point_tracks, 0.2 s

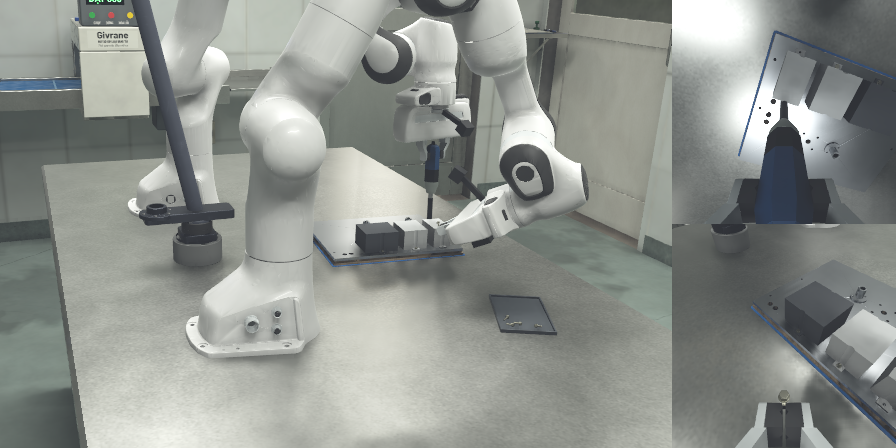R 216 8 1525, -83 29 47, 40 -29 87, 2. L 210 -153 1679, 0 97 25, -80 15 -58, 30. Camera 591, 3 -95 -32
0: (500.6, 208.8, 1.469)
1: (442.5, 228.7, 1.516)
2: (445.6, 225.5, 1.535)
10: (433.7, 97.3, 1.648)
11: (423.2, 154.0, 1.664)
12: (440.0, 151.8, 1.694)

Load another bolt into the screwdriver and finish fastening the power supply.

0: (500.6, 208.8, 1.468)
1: (442.7, 228.6, 1.517)
2: (445.4, 225.6, 1.534)
10: (433.3, 97.2, 1.649)
11: (428.2, 153.3, 1.674)
12: (434.9, 152.4, 1.685)
